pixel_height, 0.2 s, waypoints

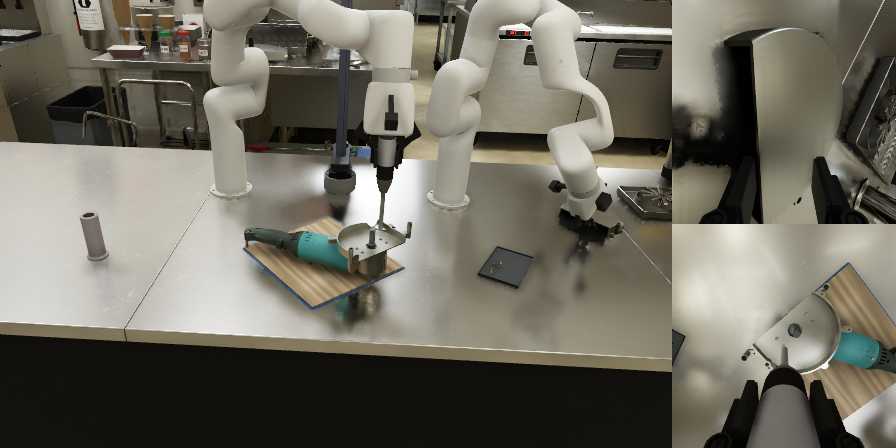R 115 389 1009, -1 98 -19, -100 0 5, 38. L 711 621 1226, 55 72 43, 57 -69 44, 42. Camera 674, 1 48 88, 100 -3 0

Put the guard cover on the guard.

R385155286501500499462 L593214046
